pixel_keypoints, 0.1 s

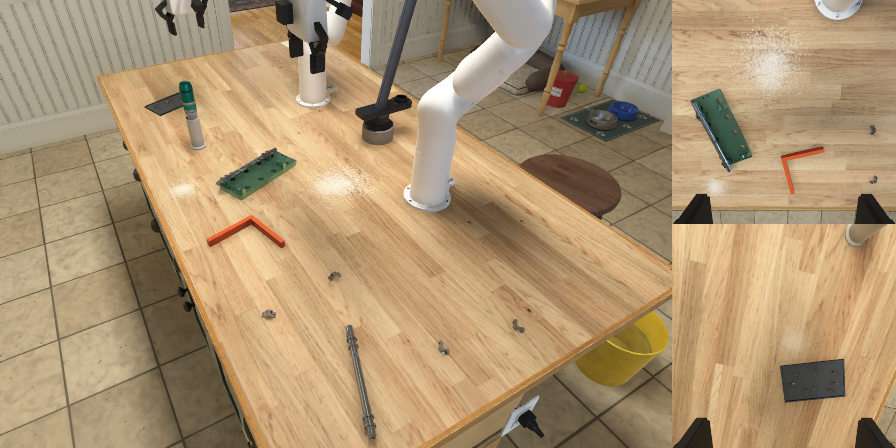R -465 -615 1457, 0 75 66, -73 45 -51, 89. L -62 -350 988, 0 75 66, 50 57 -65, 89. Camera 771, 0 -76 -66

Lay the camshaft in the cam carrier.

R342146517366199514333210519 L467162500
